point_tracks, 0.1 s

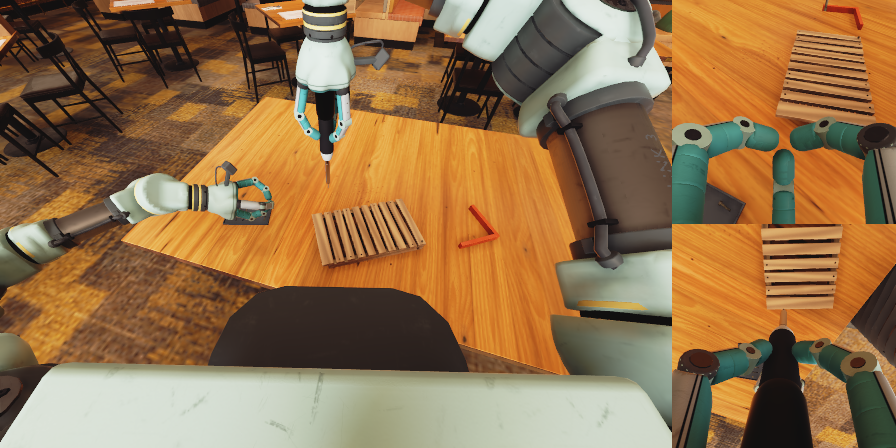R -16 -182 439, -1 57 82, -31 78 -55, 22, tips 0 -20 146, 14 8 146, -18 11 146. L -169 -57 590, 81 0 58, 56 29 -78, 11, tips 0 14 132, 12 -6 132, -12 -7 132. Base. Camera 596, 0 -58 -81
0: (324.9, 58.5, 0.341)
1: (330.2, 124.6, 0.451)
2: (323.0, 136.5, 0.428)
3: (0.000, -0.020, 0.146)
4: (0.014, 0.008, 0.146)
5: (-0.018, 0.011, 0.146)
10: (220.1, 198.4, 0.520)
11: (272.8, 202.8, 0.578)
12: (268.8, 200.3, 0.603)
13: (0.000, 0.014, 0.132)
14: (0.012, -0.006, 0.132)
15: (-0.012, -0.007, 0.132)
base: (0.000, 0.000, 0.000)

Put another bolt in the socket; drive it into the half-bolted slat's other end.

0: (358.7, 61.5, 0.363)
1: (355.4, 125.9, 0.469)
2: (351.1, 133.1, 0.454)
3: (-0.002, 0.002, 0.134)
4: (-0.005, -0.004, 0.133)
5: (0.006, -0.007, 0.129)
10: (215.6, 190.4, 0.526)
11: (262.5, 202.3, 0.613)
12: (256.0, 200.6, 0.632)
14: (0.012, -0.007, 0.132)
15: (-0.011, -0.007, 0.132)
base: (0.000, 0.000, 0.001)
